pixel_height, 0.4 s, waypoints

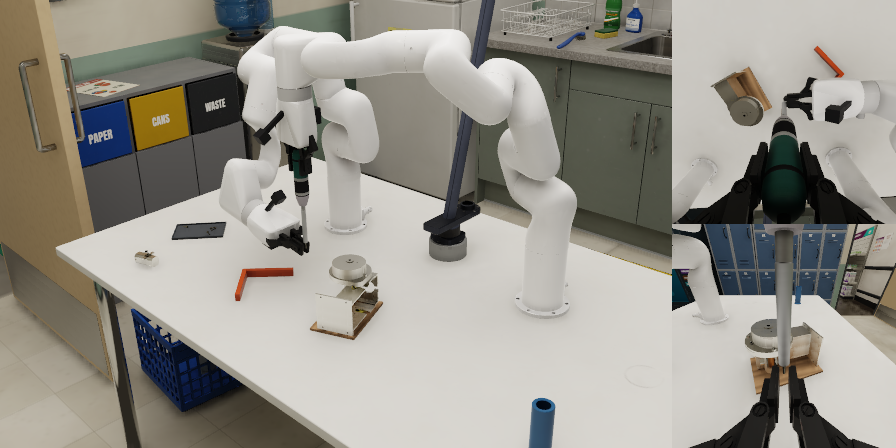R -127 819 1655, 68 19 -71, -72 0 -69, 9. L -109 602 1636, 0 100 0, -61 0 79, 33. Camera 953, -2 42 91, 100 5 0

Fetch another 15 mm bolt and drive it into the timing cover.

R279238123545515477499 L331158361500500500467
